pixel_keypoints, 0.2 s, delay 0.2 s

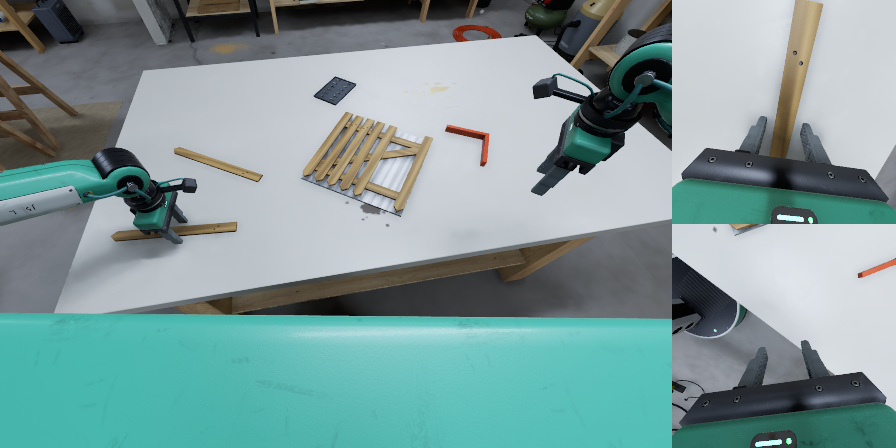R 394 -88 502, 1 52 85, 51 -74 44, 50. L -394 14 664, 0 52 85, 9 85 -52, 50. Base. Camera 587, 0 -52 -85

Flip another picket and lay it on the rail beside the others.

R757351500702448500708412500 L315465499341520507345493493
